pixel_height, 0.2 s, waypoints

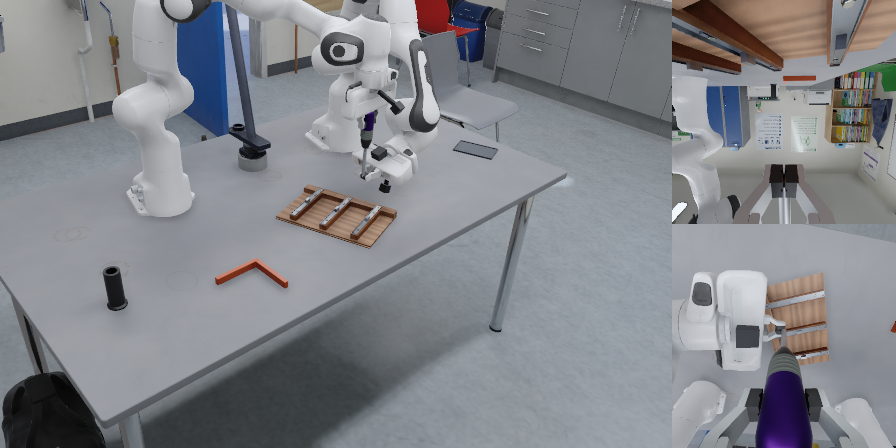R 116 672 1586, 1 100 0, -64 0 -77, 35. L 123 846 1596, -72 27 -64, 67 -1 -74, 2. Camera 986, 2 54 84, 100 -4 0

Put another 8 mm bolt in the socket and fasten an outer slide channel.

R367121314500500500465 L365175140500500500514
